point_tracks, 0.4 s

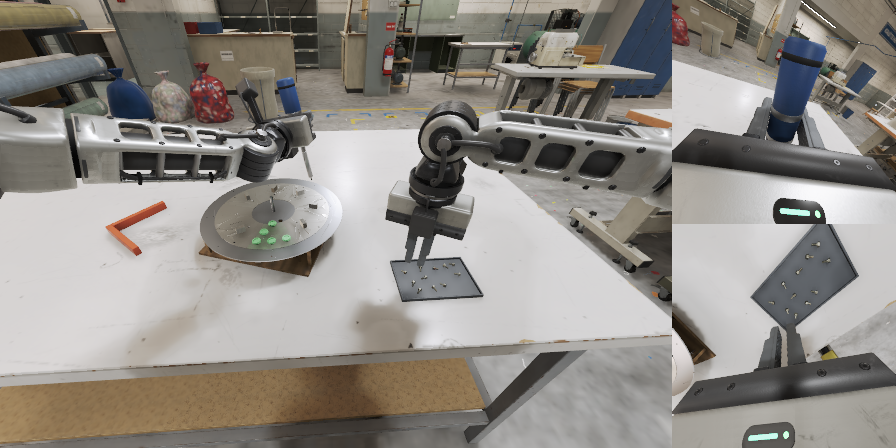R 135 54 447, 0 79 62, 90 27 -35, 9. L -79 -224 563, 22 -59 78, 96 -3 -29, 34. Base. Head -4 38. Camera 398, 0 -79 -62
0: (430.7, 194.1, 0.373)
1: (406.3, 252.2, 0.453)
2: (423.8, 257.7, 0.442)
10: (275.7, 136.1, 0.469)
11: (309.6, 115.3, 0.555)
12: (286.3, 118.9, 0.571)
base: (0.000, 0.000, 0.000)
head: (-0.072, 0.665)

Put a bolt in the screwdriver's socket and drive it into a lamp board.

0: (434.9, 209.0, 0.401)
1: (414.0, 258.8, 0.485)
2: (425.3, 269.7, 0.464)
10: (279.5, 140.6, 0.509)
11: (302.9, 122.1, 0.601)
12: (294.5, 121.6, 0.604)
